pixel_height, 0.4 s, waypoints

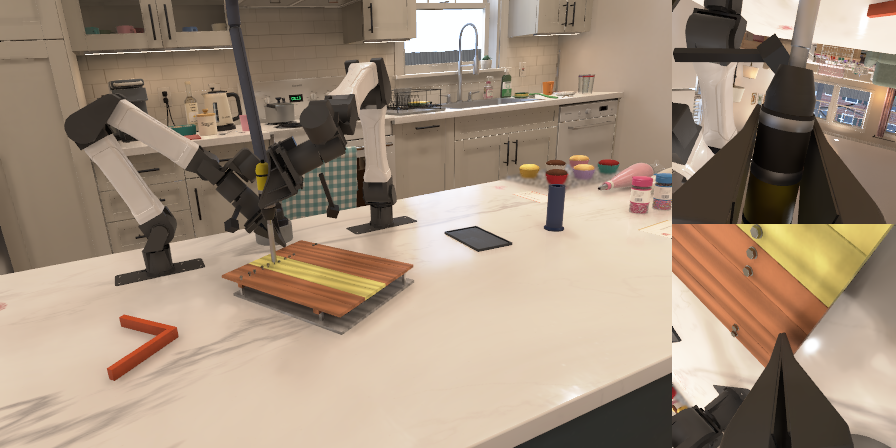R -149 359 1013, 66 75 -2, -75 66 0, 0. L -161 236 923, -92 38 -5, 5 -1 -100, 32. Camera 412, -2 30 95, 100 7 0

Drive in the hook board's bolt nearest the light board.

R281242053500500500500 L264202175500500500490
